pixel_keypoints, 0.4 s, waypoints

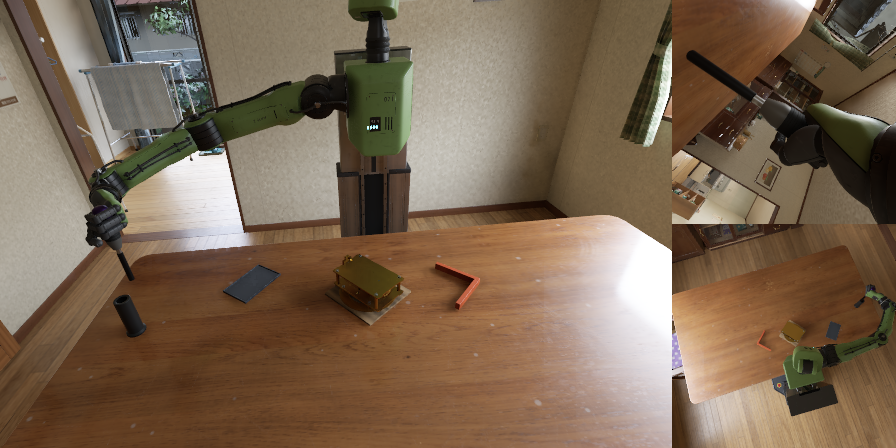R -521 31 722, -24 54 -80, 97 10 -22, 0, tips 35 64 103, 20 37 68, 5 36 67, -9 34 61. Base. Camera 1440, -6 -86 -51

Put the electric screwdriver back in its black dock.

R288475498242519499250521499t499502499i501509489m500511493r499510492 B500500501
